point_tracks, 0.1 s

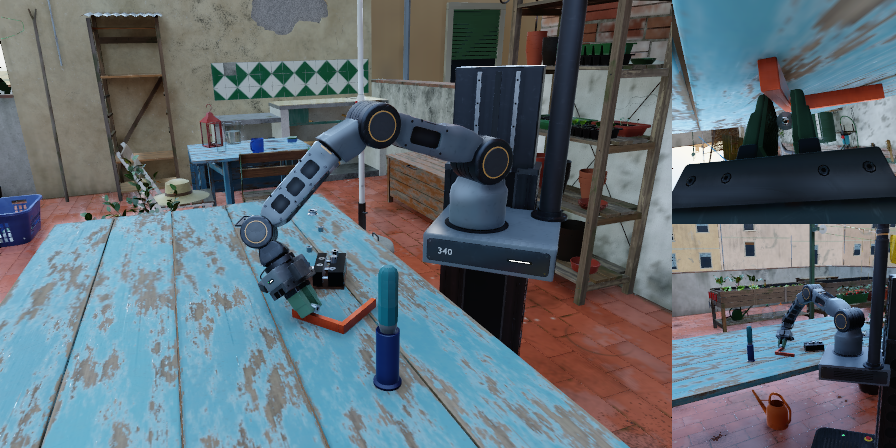R -56 173 992, 56 82 -9, 55 -29 78, 16. Base. Camera 1277, -3 -95 -32
0: (276.3, 258.4, 1.003)
1: (302.9, 309.9, 0.978)
2: (313.2, 302.5, 1.006)
base: (0.000, 0.000, 0.000)

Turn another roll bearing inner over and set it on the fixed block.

0: (278.3, 244.9, 1.001)
1: (303.7, 296.9, 0.985)
2: (312.2, 291.0, 1.007)
base: (0.000, 0.000, -0.001)
